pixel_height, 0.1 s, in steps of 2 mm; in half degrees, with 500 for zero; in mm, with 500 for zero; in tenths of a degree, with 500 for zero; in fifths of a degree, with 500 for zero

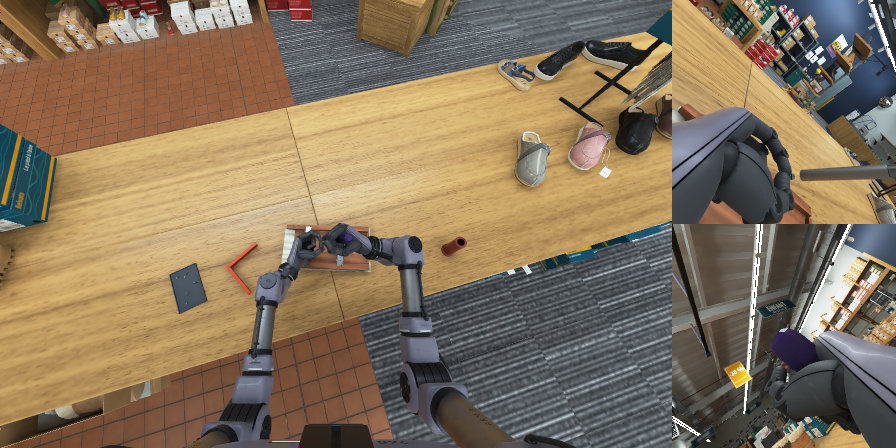R -36 582 154, -83 -19 -53, -39 -48 79, 0, tips 35 64 103, 21 39 66, 5 38 66, -11 34 62, -26 31 59. L -41 778 243, 93 13 33, 35 -13 -93, 0, tips 15 -41 108, 21 -50 109, 5 -44 67, -12 -42 59, -27 -39 54. Base. Head 0 69. Camera 1645, 0 93 36, 100 0 0

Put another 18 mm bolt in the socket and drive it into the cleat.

R320250532500500500500t500501499i499506493m501509491r501508492l499509488 L317241433t501497498i500503498r500499499l500500500 B500500500
